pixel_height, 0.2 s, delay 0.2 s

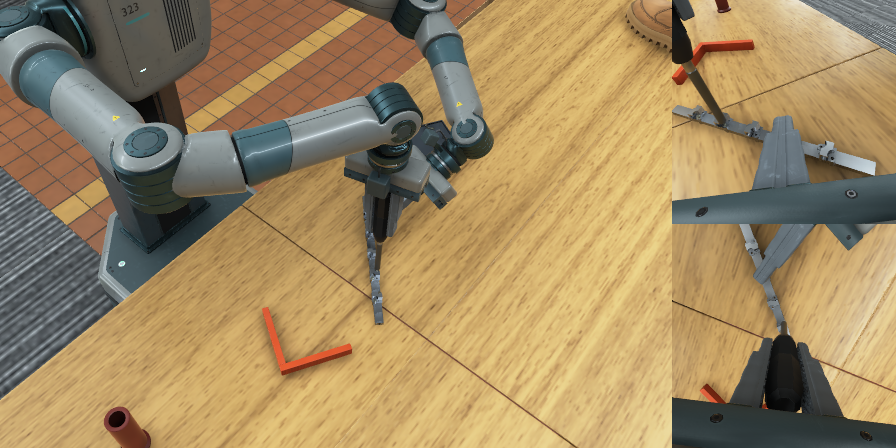R 85 855 660, 0 100 0, 90 0 -43, 28. L 80 976 756, -74 53 -42, -50 -1 87, 0. Base. Camera 1020, 0 79 61, 100 0 0

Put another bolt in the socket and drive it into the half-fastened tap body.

R381223166500500500491 L372222044 B500500500
